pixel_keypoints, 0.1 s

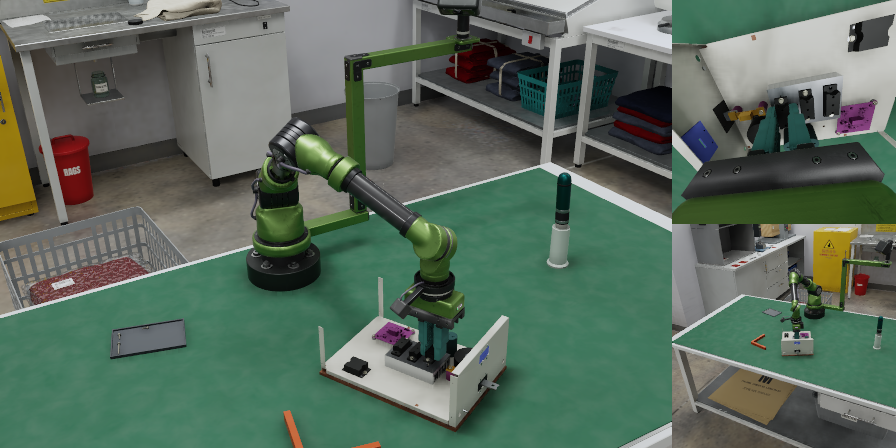R 175 224 1372, 5 88 47, -81 -24 53, 17. Camera 905, -4 -89 -46

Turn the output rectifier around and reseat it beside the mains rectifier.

R595603501603690502588681499
